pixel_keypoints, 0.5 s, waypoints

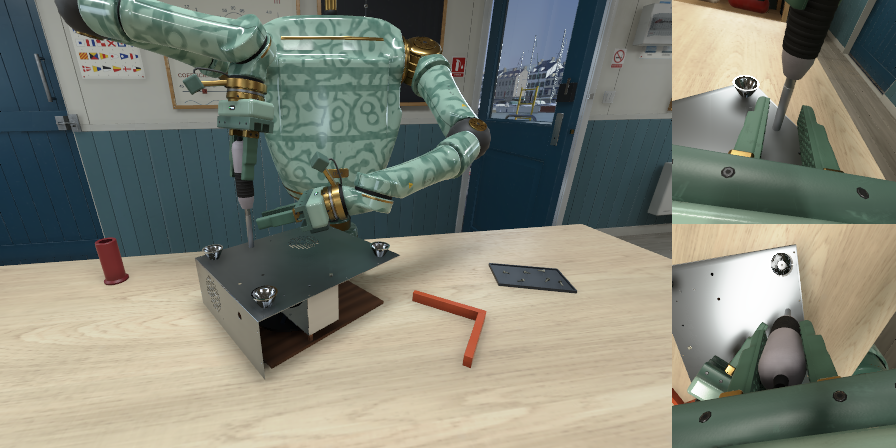R -170 -94 568, -12 97 22, -71 -24 66, 31. L -132 -9 599, -96 23 14, 5 -35 93, 28. Base. Camera 364, -1 -94 -35

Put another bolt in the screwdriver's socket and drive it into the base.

R409317500412423505400419494 L490469500433485500427498500
